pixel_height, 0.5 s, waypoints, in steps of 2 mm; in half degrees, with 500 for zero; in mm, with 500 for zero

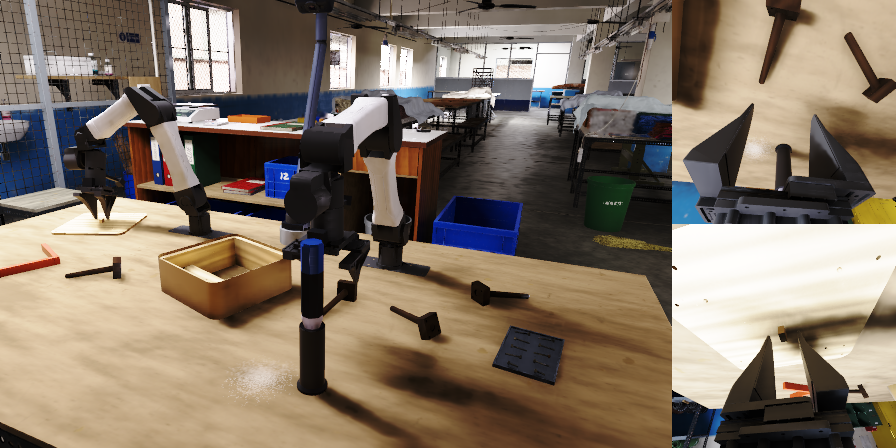R -736 432 1416, 0 95 -30, 100 0 0, 34. L 7 350 801, 2 100 2, 92 -1 -39, 75. Camera 1220, 0 30 95, 100 -2 0

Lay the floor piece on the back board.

R101216391500500501500 L336273435
